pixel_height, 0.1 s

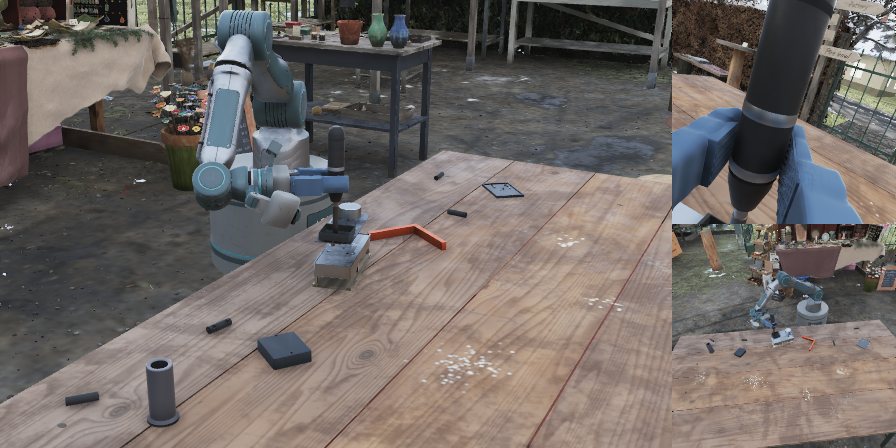R 15 483 1543, 100 0 10, 10 1 -100, 30. Base. Camera 703, 0 34 94, 100 -1 0

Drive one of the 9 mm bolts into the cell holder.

R341184217500500500470 B500500500
